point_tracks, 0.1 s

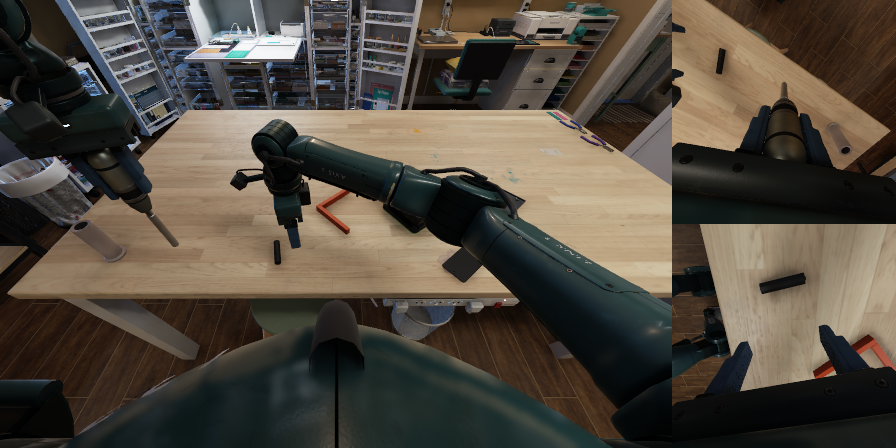R -97 9 542, 0 67 74, -21 -73 65, 80. L -319 -57 363, 1 67 74, -94 26 -22, 33. Base. Head 0 48. Camera 1270, 0 -67 -74
0: (284.1, 185.6, 0.452)
1: (294.7, 244.0, 0.509)
2: (290.5, 211.5, 0.574)
10: (58.7, 104.6, 0.274)
11: (107.2, 189.9, 0.357)
12: (146.3, 182.3, 0.369)
base: (0.000, 0.000, 0.000)
head: (0.002, 0.839)

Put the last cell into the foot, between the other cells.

0: (284.4, 185.5, 0.452)
1: (294.9, 243.9, 0.509)
2: (290.7, 211.5, 0.574)
10: (58.6, 103.6, 0.273)
11: (119.5, 187.0, 0.360)
12: (134.4, 184.1, 0.364)
base: (0.000, 0.004, 0.000)
